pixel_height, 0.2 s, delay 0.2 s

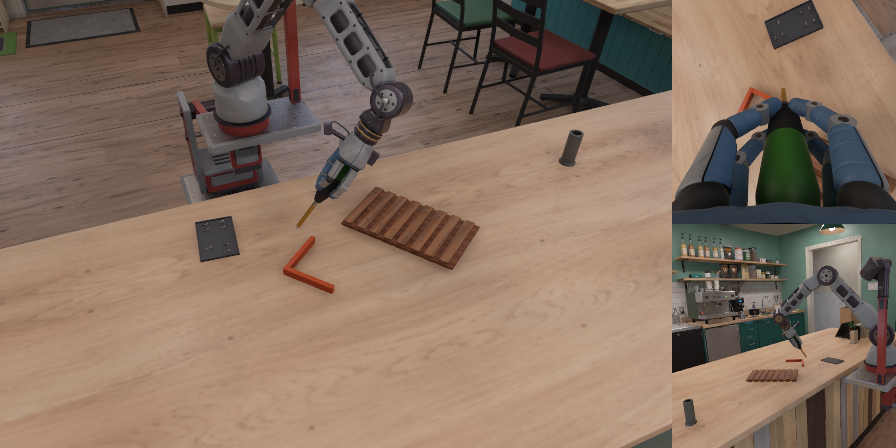R -22 758 997, -55 83 -12, 2 15 99, 7, tips 20 -10 145, 18 13 146, -18 12 145, -18 -11 145. Base. Camera 928, 0 66 75, 100 0 0

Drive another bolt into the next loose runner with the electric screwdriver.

R351179188499516469493t497513493i501479490m501479489r501521490
